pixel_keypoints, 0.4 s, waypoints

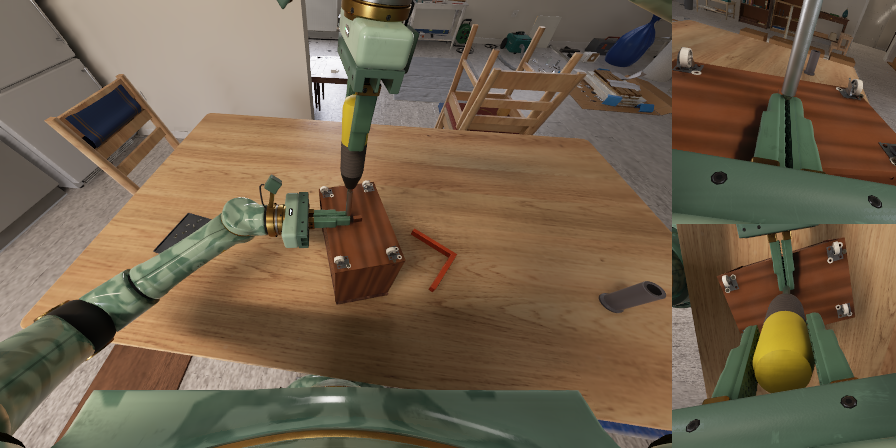R 24 -127 308, -10 60 80, -13 -80 58, 37. L 17 -12 465, 100 -2 6, 5 81 -59, 2. Base. Head 0 54. Camera 563, 0 -59 -81

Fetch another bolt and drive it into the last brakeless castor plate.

R537180490517363530515352460 L449493503507499498507483506 E500499
